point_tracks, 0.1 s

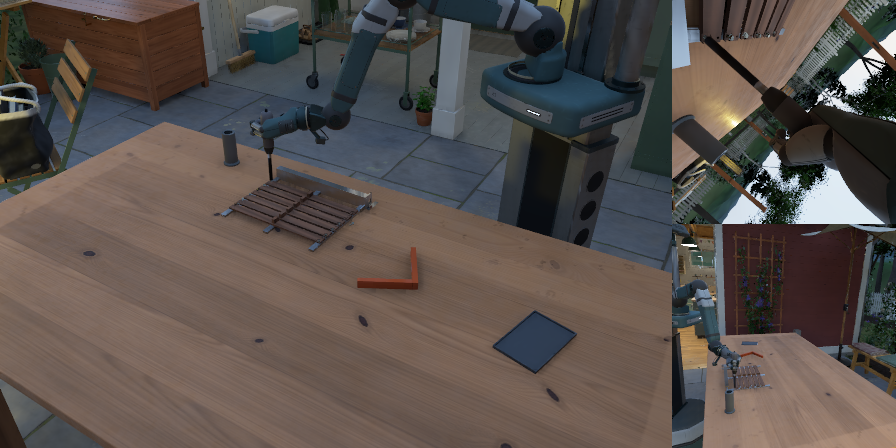R -226 -275 1697, -75 -29 59, -65 49 -58, 0, tips 35 64 103, 20 38 68, 6 36 68. Base. Camera 880, -1 -83 -55
0: (282.5, 130.6, 1.626)
1: (254.0, 120.0, 1.703)
2: (248.7, 123.0, 1.692)
3: (0.035, 0.064, 0.103)
4: (0.020, 0.038, 0.068)
5: (0.006, 0.036, 0.068)
base: (0.000, 0.000, 0.000)

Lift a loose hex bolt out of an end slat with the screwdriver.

0: (282.5, 130.6, 1.627)
1: (254.1, 120.0, 1.703)
2: (248.7, 122.9, 1.692)
3: (0.035, 0.066, 0.102)
4: (0.020, 0.045, 0.057)
5: (0.006, 0.044, 0.058)
